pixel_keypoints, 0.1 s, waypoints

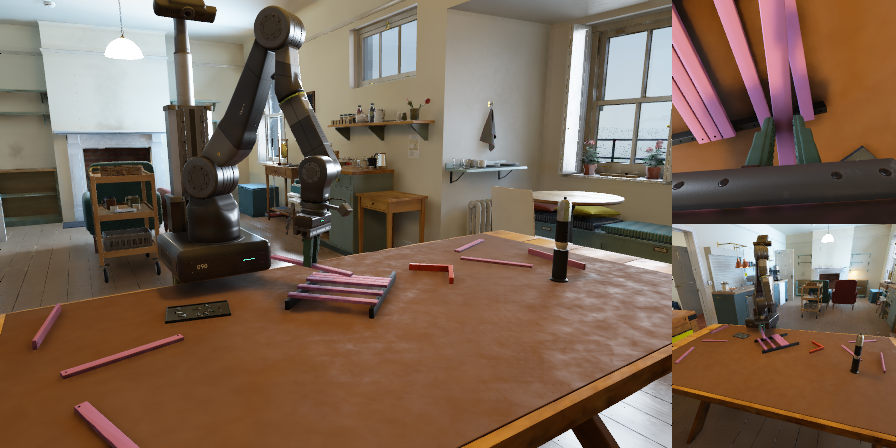R -64 92 1156, -8 98 20, -42 15 -89, 19. Base. Camera 415, -1 -98 -19

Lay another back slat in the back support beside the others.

R482480524480548517477550531 B500499500
